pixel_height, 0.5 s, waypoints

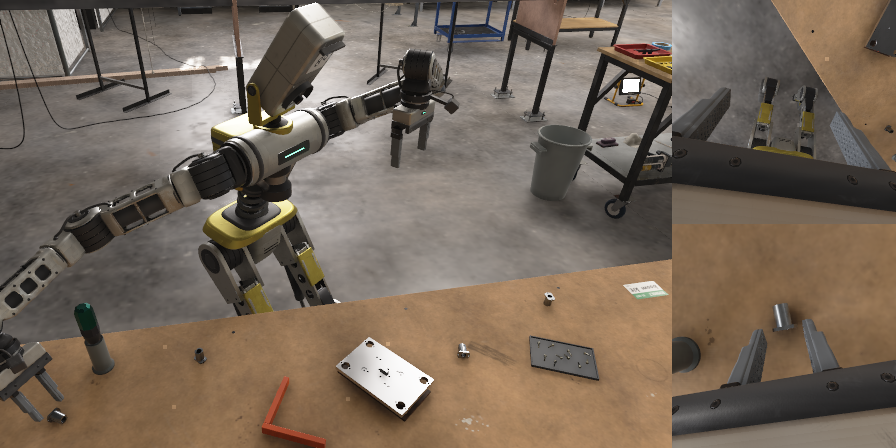R -569 890 628, 42 89 -18, -39 0 -92, 41. L 185 526 1070, 0 100 0, -62 0 -79, 110. Base. Camera 925, 1 57 82, 100 -2 0

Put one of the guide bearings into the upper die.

R049410016500500500500 L408152400 B500500500
